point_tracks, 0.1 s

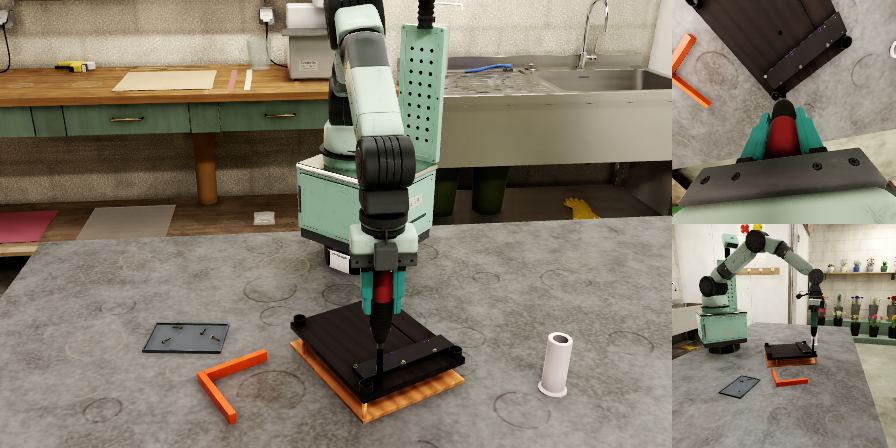R 69 120 982, 1 92 40, 100 -3 5, 34. Camera 712, 0 -92 -40
0: (382.1, 229.8, 0.935)
1: (362.7, 302.7, 0.981)
2: (397.9, 301.5, 0.984)

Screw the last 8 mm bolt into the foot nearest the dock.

0: (382.0, 230.4, 0.935)
1: (373.5, 302.9, 0.982)
2: (386.6, 302.4, 0.983)
